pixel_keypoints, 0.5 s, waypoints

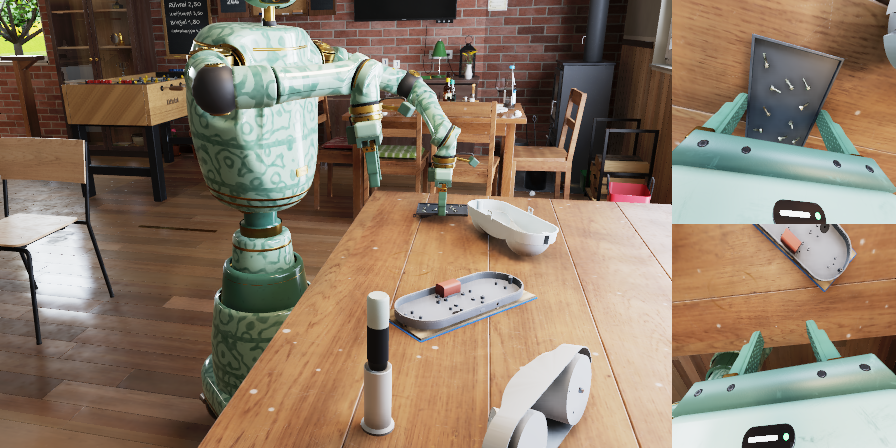R 82 -96 1199, 15 96 25, -12 27 -96, 60. L 315 -53 1700, 2 95 33, -20 32 -92, 96. Base. Camera 542, -2 -95 -32

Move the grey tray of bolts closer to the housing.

R530344500539425500537436500 L559423439556495442561477440 B500500500
